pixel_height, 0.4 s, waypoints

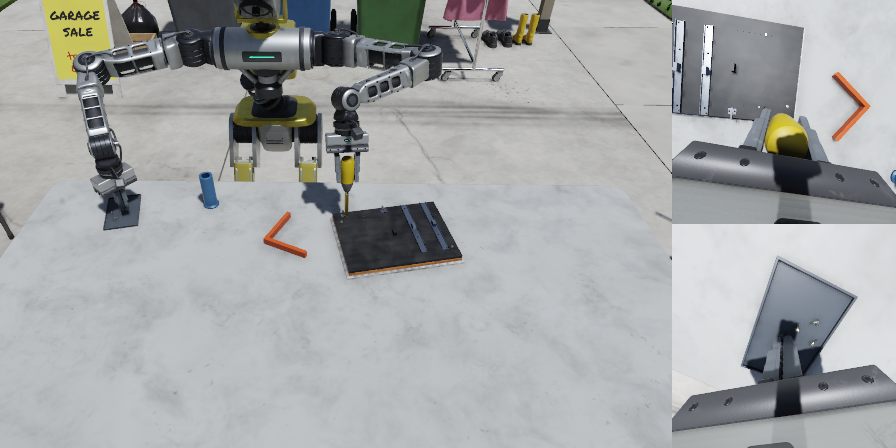R -633 963 1170, 0 100 0, -66 0 -75, 2. L 34 815 1112, 3 93 -37, -100 0 -8, 37. Base. Camera 978, 0 66 75, 100 0 0

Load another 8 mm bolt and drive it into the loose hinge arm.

R125200036504493493498 L346173176500500500490 B500500500
